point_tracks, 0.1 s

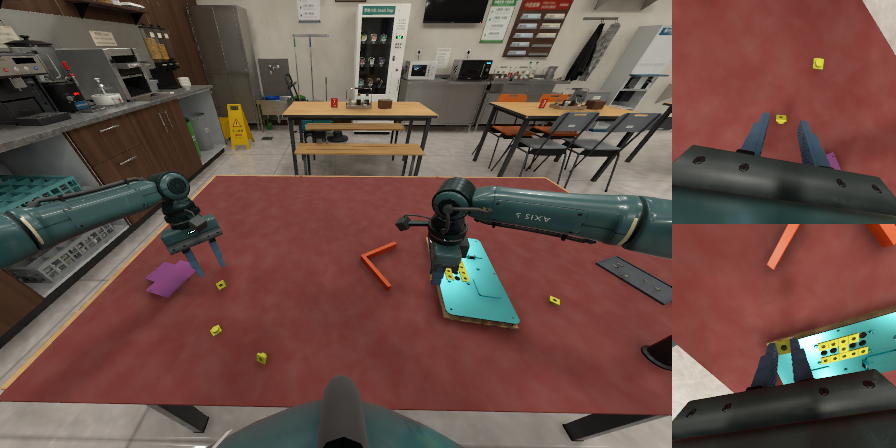R 233 120 525, 11 79 60, 24 -61 76, 19. L -313 107 561, 21 89 41, -78 40 -48, 40. Base. Camera 514, 0 -79 -61
0: (443.9, 235.2, 0.453)
1: (435.5, 280.8, 0.510)
2: (433.8, 267.9, 0.539)
10: (187.1, 223.0, 0.512)
11: (197.0, 271.6, 0.546)
12: (222.1, 260.0, 0.575)
base: (0.000, 0.000, 0.000)

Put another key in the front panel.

0: (457.4, 231.8, 0.475)
1: (448.7, 274.5, 0.535)
2: (446.4, 264.5, 0.560)
10: (186.0, 223.3, 0.524)
11: (197.0, 271.4, 0.556)
12: (221.1, 259.1, 0.587)
